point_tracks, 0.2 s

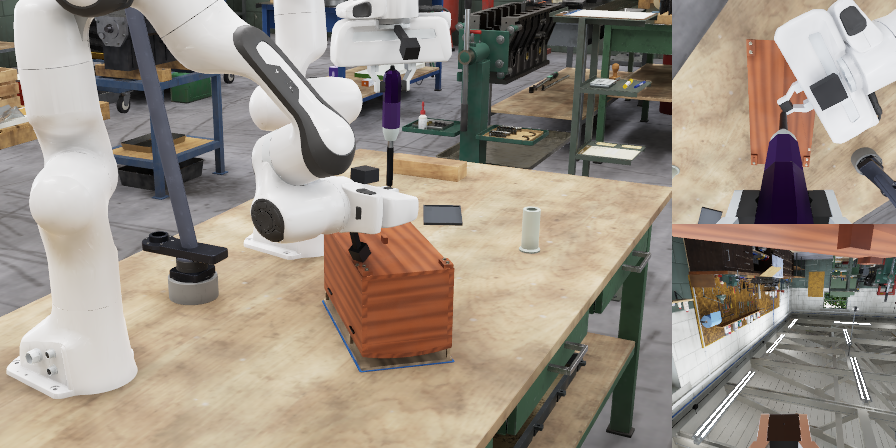R 90 -53 1668, 69 -17 70, -72 -22 66, 0. L 93 -233 1614, 2 96 26, -97 9 -24, 28. Camera 757, -1 -95 -32
0: (339.2, 202.9, 1.583)
1: (391.6, 193.2, 1.661)
2: (382.8, 190.9, 1.674)
10: (390.2, 9.6, 1.583)
11: (377.0, 84.0, 1.609)
12: (404.4, 82.5, 1.620)

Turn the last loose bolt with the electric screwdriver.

0: (339.1, 202.8, 1.583)
1: (391.5, 193.1, 1.661)
2: (382.7, 190.8, 1.674)
10: (390.2, 9.1, 1.583)
11: (385.0, 83.1, 1.612)
12: (396.5, 82.5, 1.617)
